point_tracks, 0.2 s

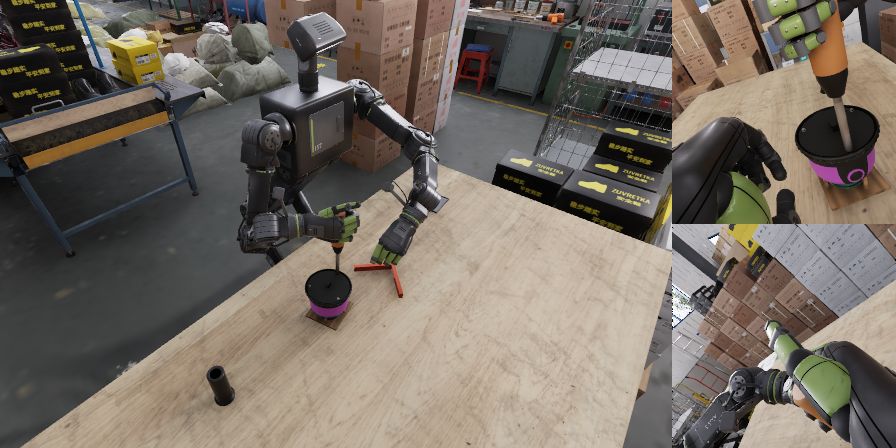R 42 -41 951, 68 -44 59, 74 44 -51, 0, tips 69 94 79, 22 51 84, 5 48 84, -11 46 84, -30 56 84. L 108 102 1022, -41 75 52, 42 -35 84, 2, tips 17 -35 106, 18 -59 108, 7 -43 74, -10 -40 66, -21 -39 59. Base. Camera 884, -1 -77 -64
0: (318.6, 228.1, 0.880)
1: (348.3, 205.6, 0.956)
2: (354.2, 208.8, 0.945)
3: (0.069, 0.094, 0.079)
4: (0.022, 0.051, 0.084)
5: (0.005, 0.048, 0.084)
6: (-0.011, 0.046, 0.084)
7: (-0.030, 0.056, 0.084)
10: (395.3, 227.6, 0.960)
11: (375.1, 258.2, 1.031)
12: (372.5, 261.5, 1.013)
13: (0.017, -0.035, 0.106)
14: (0.018, -0.059, 0.108)
15: (0.007, -0.043, 0.074)
16: (-0.010, -0.040, 0.066)
17: (-0.021, -0.039, 0.059)
base: (0.000, 0.000, 0.000)

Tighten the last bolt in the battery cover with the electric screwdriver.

0: (318.7, 231.9, 0.884)
1: (348.3, 208.6, 0.959)
2: (354.2, 212.0, 0.949)
3: (0.065, 0.095, 0.080)
4: (0.022, 0.050, 0.080)
5: (0.005, 0.047, 0.080)
6: (-0.012, 0.045, 0.080)
7: (-0.030, 0.055, 0.083)
10: (395.3, 227.9, 0.960)
11: (375.1, 258.4, 1.031)
12: (372.5, 261.8, 1.013)
13: (0.018, -0.035, 0.106)
14: (0.018, -0.060, 0.108)
17: (-0.021, -0.040, 0.059)
